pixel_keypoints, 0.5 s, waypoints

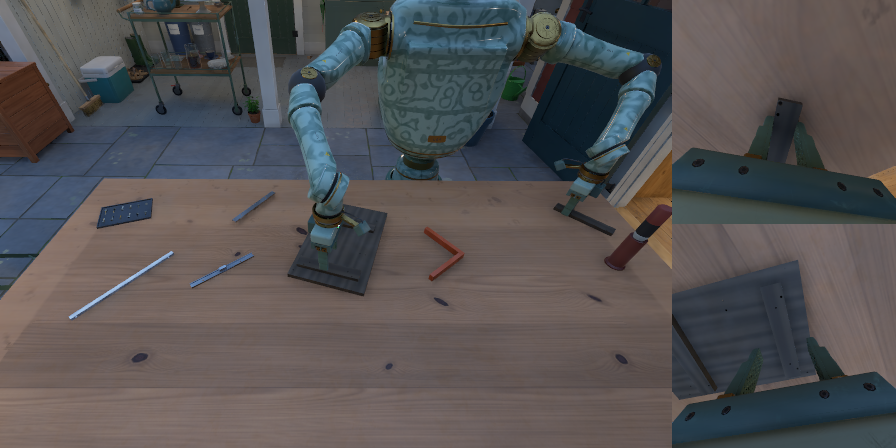R -18 76 813, -1 73 69, -29 66 -70, 62. L 734 -48 1035, -1 72 69, 73 -47 50, 29. Base. Camera 690, 1 -72 -69

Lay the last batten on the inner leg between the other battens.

R497470517521505497506538524 L757414469736460465734464478
